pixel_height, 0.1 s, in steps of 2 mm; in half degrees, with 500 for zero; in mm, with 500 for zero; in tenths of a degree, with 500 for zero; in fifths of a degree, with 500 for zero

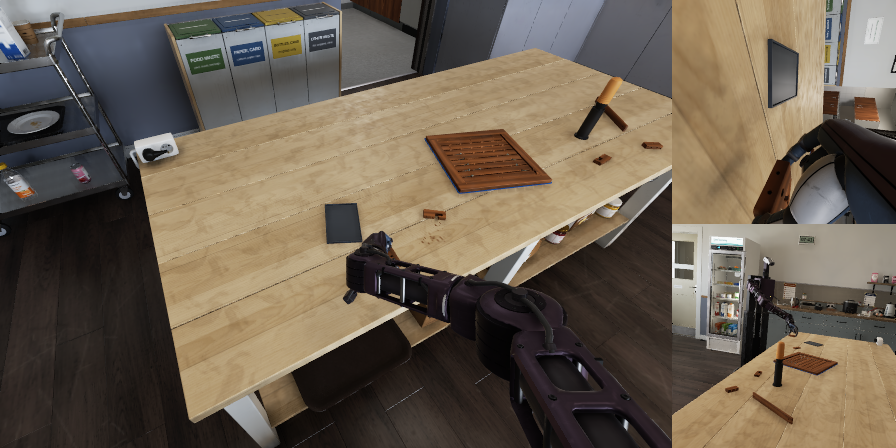R 123 612 463, 66 71 25, -35 0 93, 33, tips 13 7 105, 13 69 105, 5 38 53, -9 36 47, -18 35 43. Base. Head 16 47. Camera 1429, 0 73 68, 100 0 0

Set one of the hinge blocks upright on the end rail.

R387256409500501501485t501516498i501484498m500500500r500500500l500500500 B500500500
